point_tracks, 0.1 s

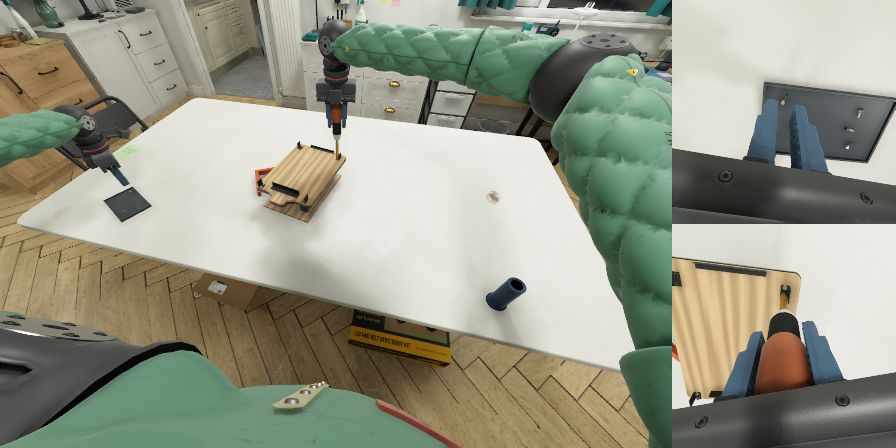R 3 -317 763, 2 66 75, 100 6 -7, 34. L -731 -149 834, -1 65 76, 70 55 -46, 13. Camera 596, 0 -65 -76
0: (335.3, 80.1, 0.674)
1: (327.3, 122.0, 0.765)
2: (344.4, 122.4, 0.762)
10: (96.6, 148.7, 0.743)
11: (123.8, 181.8, 0.827)
12: (120.9, 177.3, 0.842)

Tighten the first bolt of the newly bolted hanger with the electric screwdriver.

0: (335.4, 79.5, 0.673)
1: (332.8, 121.6, 0.764)
2: (339.1, 121.8, 0.762)
10: (96.4, 148.7, 0.742)
11: (123.5, 181.7, 0.826)
12: (120.7, 177.3, 0.841)
